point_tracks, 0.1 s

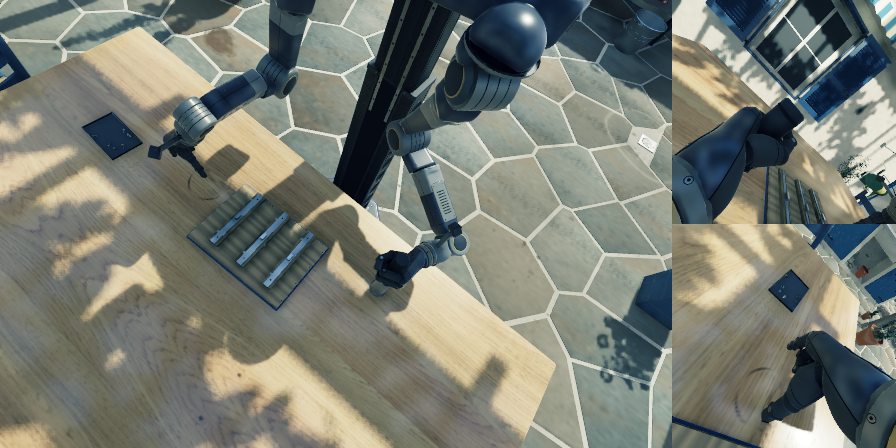R -399 -163 927, -2 52 85, -80 -52 30, 72, tips 15 -12 123, 15 106 124, 6 43 74, -10 40 66, -21 39 60. L 78 89 794, -97 -23 -5, 16 -82 54, 0, tips 35 -64 103, 20 -35 71, 5 -34 72, -9 -31 68, -21 -30 68. Base. Camera 907, 17 -42 -89
0: (169.6, 128.8, 0.825)
1: (198.4, 170.6, 0.913)
2: (175.9, 154.7, 0.941)
3: (0.015, -0.012, 0.123)
4: (0.015, 0.106, 0.124)
5: (0.006, 0.043, 0.074)
6: (-0.010, 0.040, 0.066)
7: (-0.021, 0.039, 0.060)
10: (418.4, 272.9, 0.800)
11: (369.0, 257.8, 0.800)
12: (368.1, 265.4, 0.789)
13: (0.035, -0.064, 0.103)
14: (0.020, -0.035, 0.071)
15: (0.005, -0.034, 0.072)
16: (-0.009, -0.031, 0.068)
17: (-0.021, -0.030, 0.068)
base: (0.000, 0.000, 0.000)

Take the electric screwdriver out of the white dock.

0: (169.8, 128.7, 0.825)
1: (198.5, 170.5, 0.913)
2: (176.0, 154.7, 0.941)
10: (420.4, 272.6, 0.800)
11: (370.7, 258.2, 0.801)
12: (369.8, 265.9, 0.790)
13: (0.034, -0.074, 0.096)
14: (0.021, -0.042, 0.054)
15: (0.006, -0.042, 0.054)
16: (-0.009, -0.039, 0.047)
17: (-0.022, -0.040, 0.045)
